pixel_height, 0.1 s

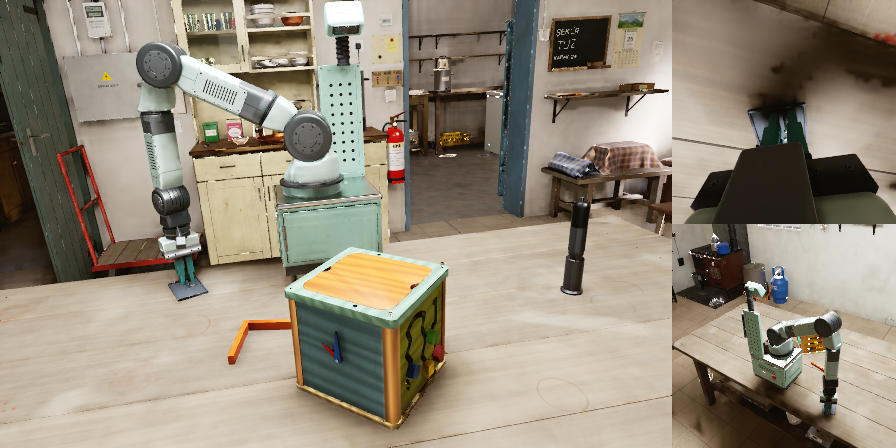R -440 518 1125, 1 100 -1, 82 0 57, 13. Camera 536, -2 33 95, 100 6 0

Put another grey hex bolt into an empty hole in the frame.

R184271037495477497500
